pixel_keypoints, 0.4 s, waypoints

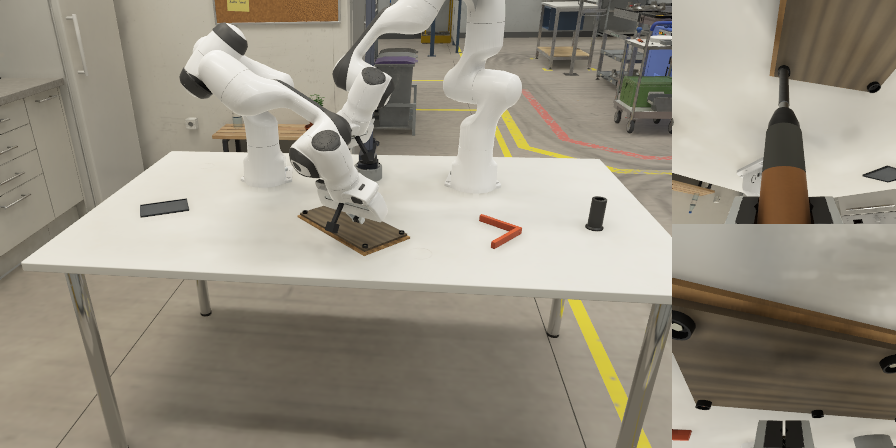R 60 -16 1485, 30 65 70, -79 -25 56, 2. L 9 -210 1653, -33 67 66, -68 32 -66, 30. Camera 1439, -3 -91 -42

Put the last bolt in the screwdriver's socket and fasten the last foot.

R512457506526503507523502504 L516349501500397507504395495
